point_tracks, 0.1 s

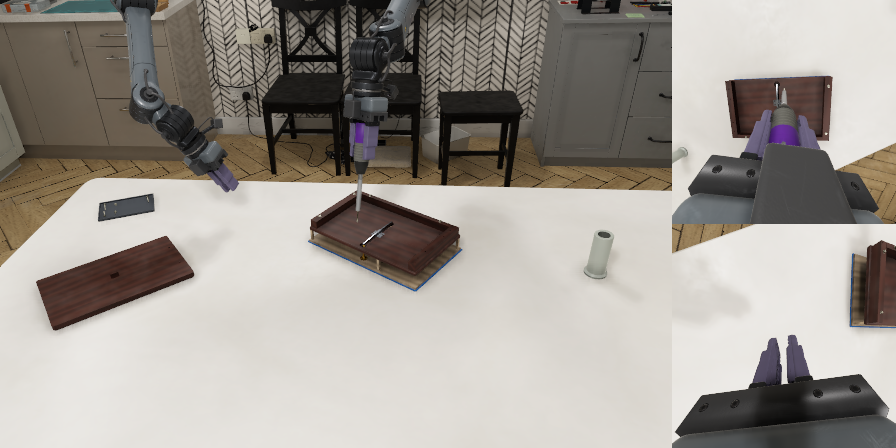R -271 -100 1491, 52 66 54, 78 -12 -61, 14. L 59 -159 1294, -6 96 28, -59 -26 77, 35. Base. Camera 812, -5 -84 -54
0: (198.3, 149.8, 1.427)
1: (224.5, 184.9, 1.502)
2: (233.3, 182.8, 1.481)
10: (365.3, 96.2, 1.260)
11: (353.9, 149.3, 1.315)
12: (369.3, 153.4, 1.273)
base: (0.000, 0.000, 0.000)

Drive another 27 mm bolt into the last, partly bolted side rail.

0: (186.0, 149.0, 1.446)
1: (208.0, 186.5, 1.520)
2: (218.5, 183.8, 1.502)
10: (377.1, 100.8, 1.219)
11: (367.5, 154.8, 1.277)
12: (380.8, 159.2, 1.243)
